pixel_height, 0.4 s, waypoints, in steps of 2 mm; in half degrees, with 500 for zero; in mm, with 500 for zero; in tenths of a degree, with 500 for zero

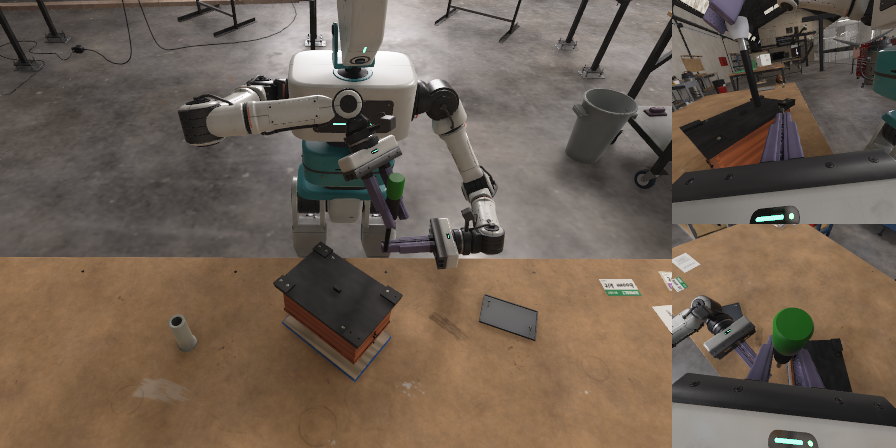R 142 644 635, 43 75 -51, -77 0 -64, 30. L 141 796 684, -99 10 -1, -1 0 100, 2. Base. Camera 1767, 1 72 69, 100 -2 0

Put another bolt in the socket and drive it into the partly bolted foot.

R393204563500496500471 L385246485500500500498 B500500500
